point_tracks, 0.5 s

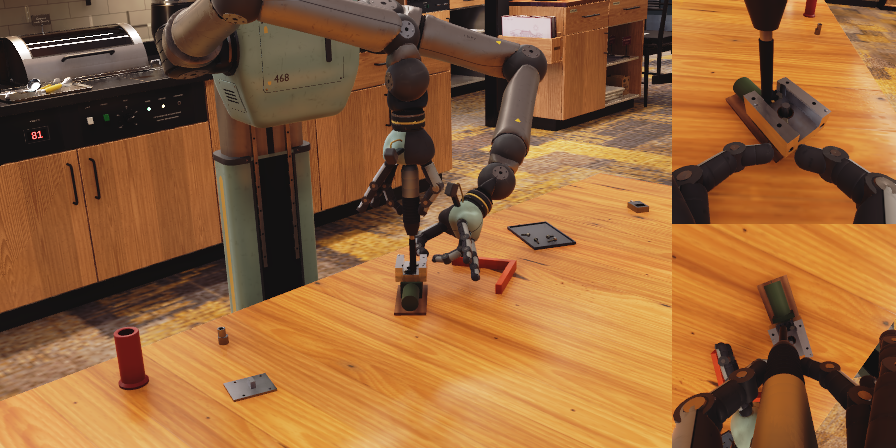R 137 -32 1569, 5 95 31, -93 -7 37, 24, tips 0 -22 144, 23 87 141, 0 20 146, -23 78 145. L 179 68 1662, -64 66 -38, -65 -21 73, 16, tips 0 18 129, 23 -102 129, 0 -16 131, -23 -103 129. Base. Camera 660, -6 -95 -32
0: (408.0, 141.6, 1.531)
1: (421.4, 206.4, 1.561)
2: (398.2, 205.0, 1.577)
3: (0.000, -0.022, 0.144)
4: (0.023, 0.087, 0.141)
5: (0.000, 0.020, 0.146)
6: (-0.023, 0.078, 0.145)
10: (463.2, 217.2, 1.708)
11: (420.3, 255.9, 1.675)
12: (433.9, 260.3, 1.649)
13: (0.000, 0.018, 0.129)
14: (0.023, -0.102, 0.129)
15: (0.000, -0.016, 0.131)
16: (-0.023, -0.103, 0.129)
base: (0.000, 0.000, 0.000)

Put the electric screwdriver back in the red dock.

0: (407.6, 147.4, 1.535)
1: (416.6, 211.7, 1.568)
2: (401.1, 210.5, 1.579)
3: (0.000, 0.005, 0.130)
5: (0.000, -0.022, 0.122)
6: (-0.023, 0.077, 0.145)
10: (463.4, 217.4, 1.708)
11: (420.6, 256.1, 1.675)
12: (434.1, 260.5, 1.649)
